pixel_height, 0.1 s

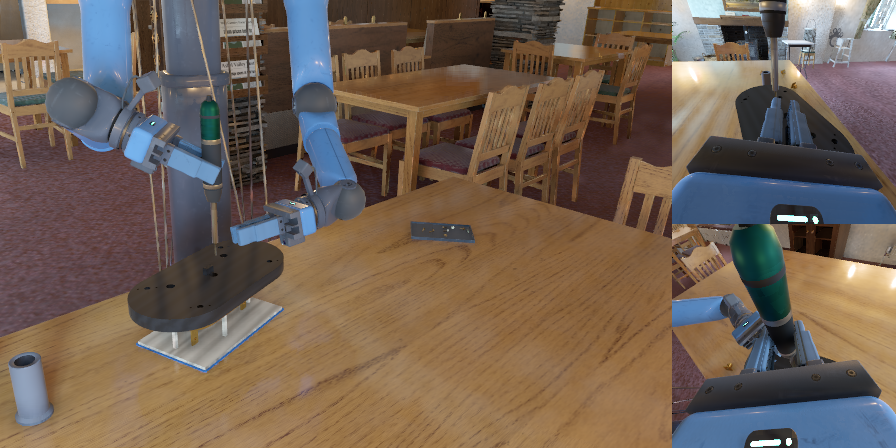R -182 288 903, 90 43 1, 1 0 -100, 30. L -147 417 948, -80 9 -59, -57 16 80, 12. Base. Camera 573, 1 38 92, 100 -3 0

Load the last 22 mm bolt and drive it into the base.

R211167287500500500470 L245226161482514482500 B500500500
